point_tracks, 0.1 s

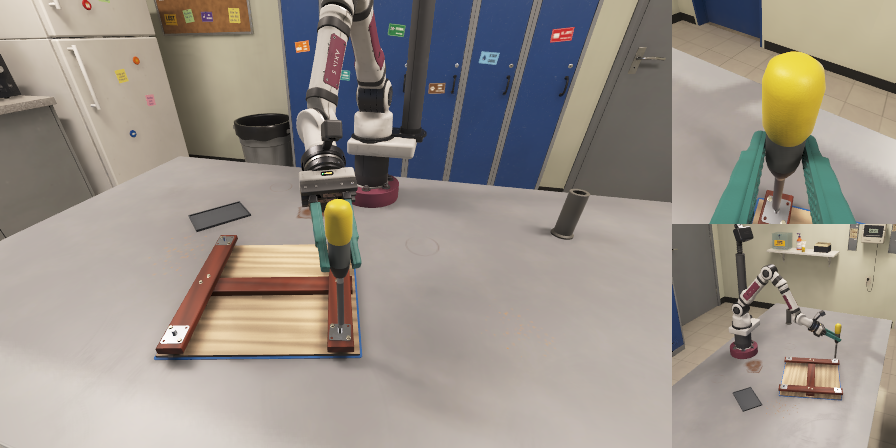R 5 47 408, 15 87 -48, -99 11 -12, 29. Camera 434, -2 -85 -52
0: (326.4, 184.9, 0.465)
1: (357.4, 256.8, 0.411)
2: (320.5, 261.2, 0.405)

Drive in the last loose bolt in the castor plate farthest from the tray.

0: (319.0, 184.0, 0.477)
1: (337.6, 254.9, 0.421)
2: (322.9, 256.7, 0.419)
